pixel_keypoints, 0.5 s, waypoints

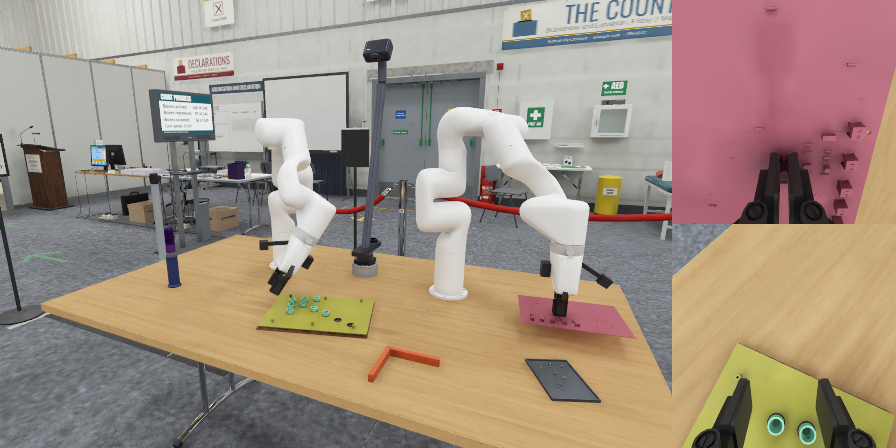R -175 173 1184, -53 84 8, -24 -23 94, 52. L 594 218 1069, 1 97 22, -36 21 -91, 6. Camera 547, -1 -97 -23

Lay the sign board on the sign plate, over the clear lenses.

R425500478405558497409547491 L717537460713606466713602458
